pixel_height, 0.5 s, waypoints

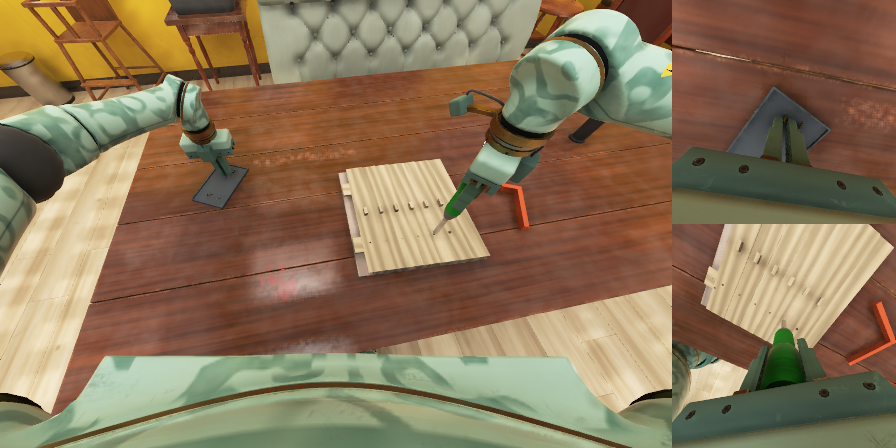R 237 329 251, 0 100 -1, 61 1 79, 37. L -322 485 460, 0 100 0, 99 0 13, 7. Base. Head 0 60. Camera 500, 0 87 50, 100 0 0

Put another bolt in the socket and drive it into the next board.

R465195171500500500483 L224170013500500500494 B500500500
